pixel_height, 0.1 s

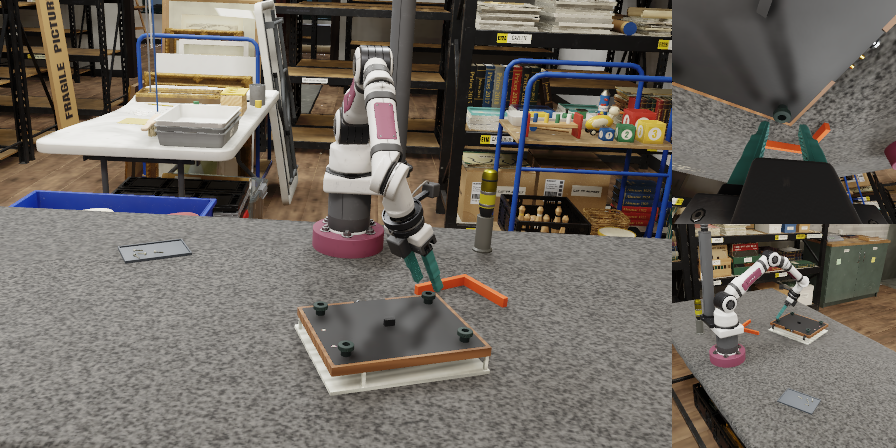R 184 515 1190, 36 87 34, -66 -2 75, 38. Camera 608, 1 33 94, 100 -4 0

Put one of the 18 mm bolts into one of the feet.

R415275096502511504500
